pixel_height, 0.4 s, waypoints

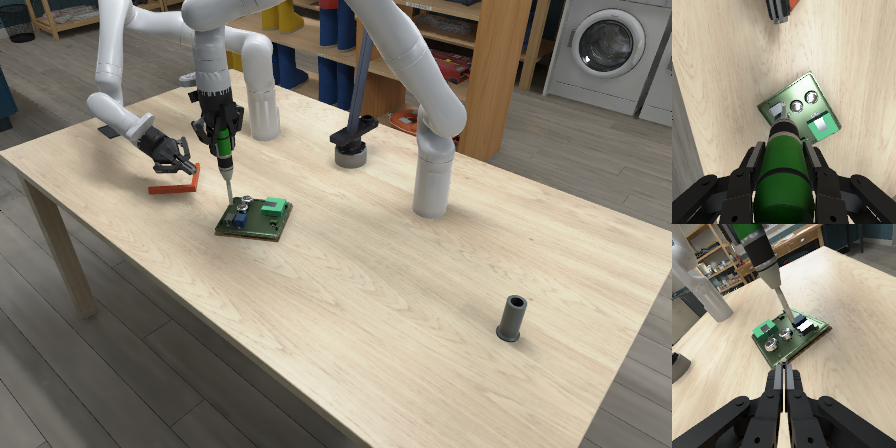R -401 728 1209, 81 33 -48, -58 41 -70, 2. L -272 599 1102, -1 100 0, 68 0 73, 39. Camera 831, 0 61 80, 100 0 0

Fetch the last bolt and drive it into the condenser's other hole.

R194171103461481511498 L221143233500500500490
